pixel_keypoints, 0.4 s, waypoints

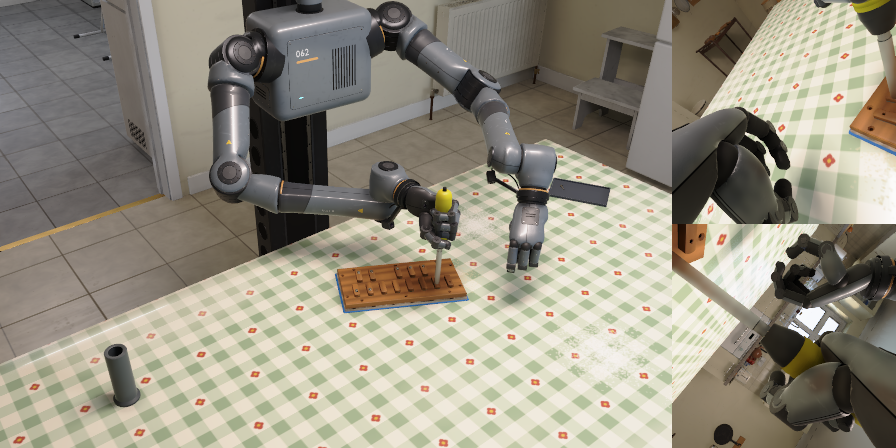R 208 31 1355, -3 57 -82, 100 1 -3, 0, tips 38 58 105, 24 37 71, 6 36 70, -12 33 64. L 376 89 1461, 1 84 55, 22 -54 81, 2, tips 17 -33 107, 25 -59 109, 6 -44 75, -13 -40 66. Base. Camera 950, -2 -84 -55

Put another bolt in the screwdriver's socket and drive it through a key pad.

R600476502600526502610526502t499504498i498508486m503510487r502511491 L685491500677559498677565502t500499500i500500500m500500499r500500500 B500500500
